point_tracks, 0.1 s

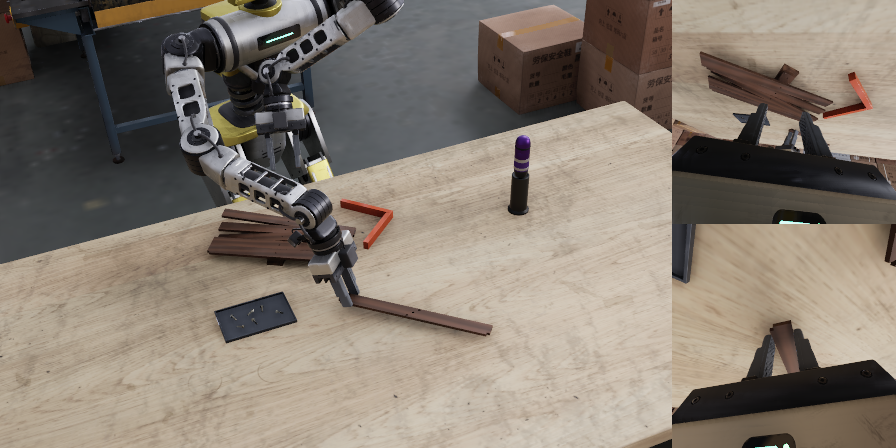R 27 143 1683, 35 82 46, 38 -57 73, 28. L -116 -137 1915, 11 99 2, 99 -12 5, 46. Base. Camera 1139, -7 -81 -59
0: (327.5, 245.9, 1.628)
1: (344.2, 301.6, 1.666)
2: (353.0, 286.6, 1.700)
10: (278.2, 110.5, 1.912)
11: (298.6, 161.2, 1.916)
12: (270.0, 164.4, 1.913)
base: (0.000, 0.000, 0.000)

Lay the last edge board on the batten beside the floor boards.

0: (325.8, 234.3, 1.612)
1: (344.0, 288.8, 1.654)
2: (350.5, 277.9, 1.679)
